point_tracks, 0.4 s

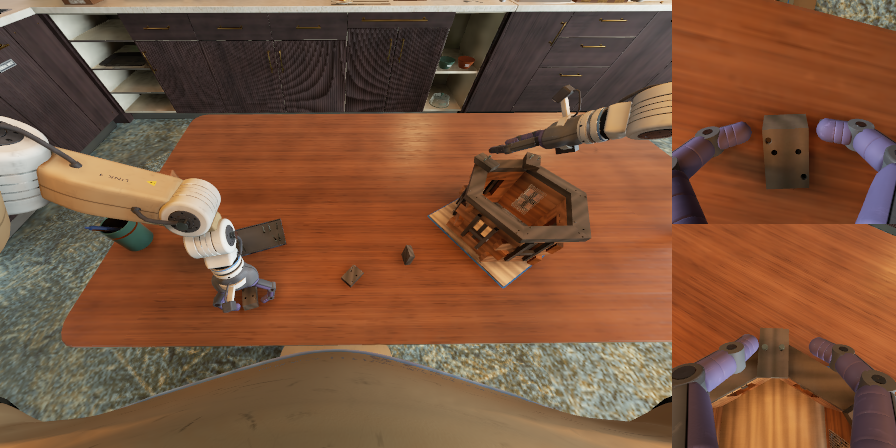R 424 -198 565, -35 -11 93, 86 -42 28, 43, tips 0 -30 146, 0 29 147. L -211 203 562, 6 75 65, -96 22 -16, 50, tips 0 33 131, 0 -33 132. Base. Head 0 55. Camera 580, 0 -57 -82
0: (565.4, 131.6, 0.454)
1: (495.0, 148.5, 0.556)
2: (511.2, 140.6, 0.574)
3: (0.000, -0.030, 0.146)
4: (0.000, 0.029, 0.147)
10: (233.5, 275.3, 0.484)
11: (236.4, 307.9, 0.557)
12: (264.8, 300.2, 0.568)
13: (0.000, 0.033, 0.131)
14: (0.000, -0.033, 0.132)
base: (0.000, 0.000, 0.000)
head: (0.000, 0.961)

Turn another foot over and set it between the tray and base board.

0: (565.4, 131.5, 0.453)
1: (494.9, 148.6, 0.556)
2: (511.2, 140.5, 0.574)
3: (0.000, -0.030, 0.147)
10: (233.4, 275.2, 0.484)
11: (243.5, 306.0, 0.559)
12: (257.9, 302.0, 0.565)
13: (0.000, 0.024, 0.130)
14: (0.000, -0.021, 0.131)
head: (0.001, 0.961)
